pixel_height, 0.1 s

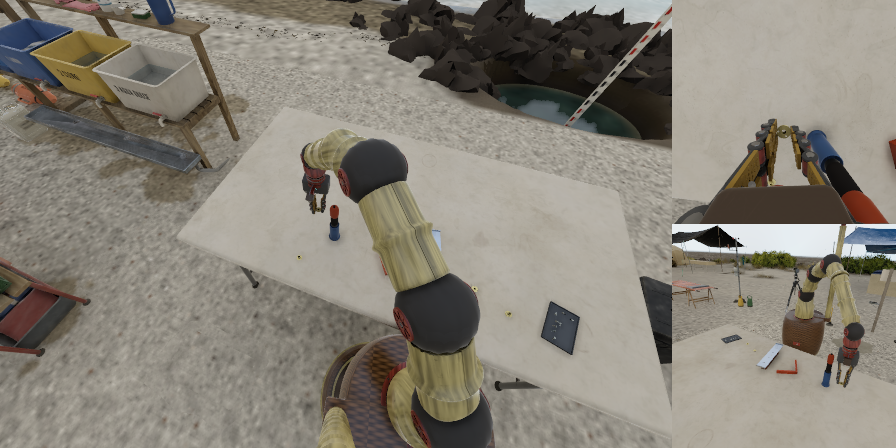R -68 836 597, -1 100 0, 98 1 -18, 21. Base. Camera 941, 0 85 53, 100 0 0

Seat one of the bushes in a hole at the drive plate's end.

R324202126499516500497 B500500500
